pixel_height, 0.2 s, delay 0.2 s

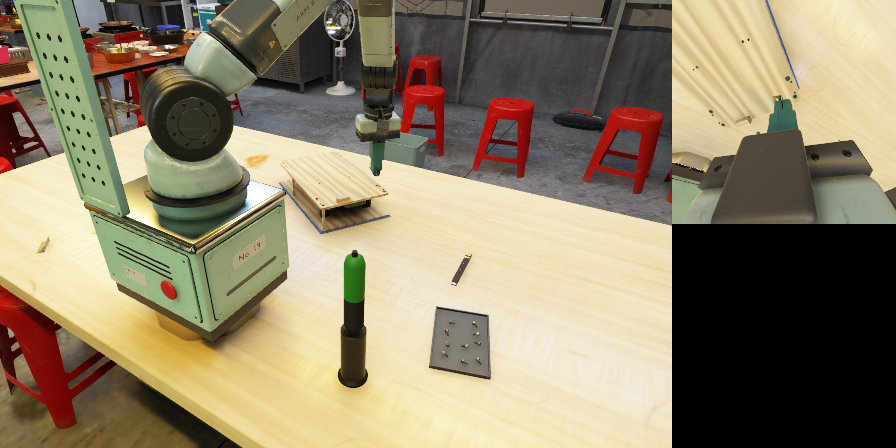R 95 441 1016, 1 100 6, 98 -2 22, 0. Camera 579, 0 51 86, 100 1 0

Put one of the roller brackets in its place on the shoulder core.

R374170118494477500501
